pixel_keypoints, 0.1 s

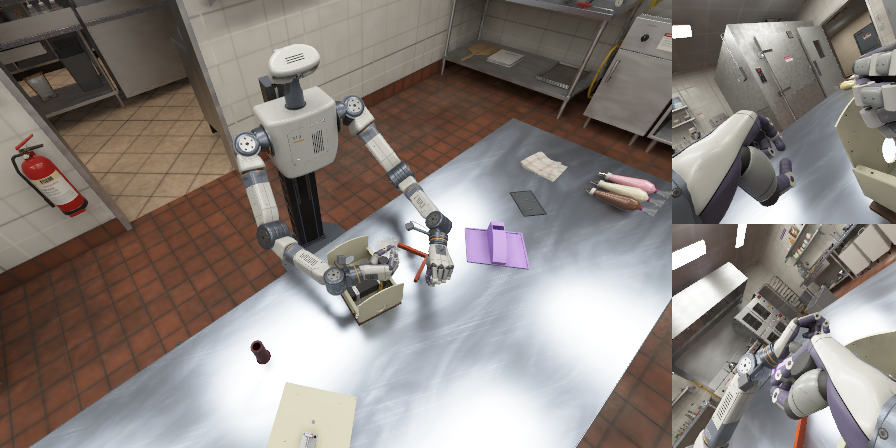R 193 88 1089, 59 -64 50, 80 36 -48, 0, tips 18 32 122, 23 43 123, 5 41 122, -10 39 73, -21 38 72. L 303 201 1059, -19 97 16, 3 -16 99, 3, tips 17 -34 107, 18 -60 108, 6 -43 74, -10 -40 66, -21 -39 59. Base. Camera 1075, -7 -66 -75

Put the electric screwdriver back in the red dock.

R538577503554537501559541501t500505499i498497498r500502493l501502488 L600539500591589505592593495t500501500i500500500m500500500r500500500l500500500 B500500500
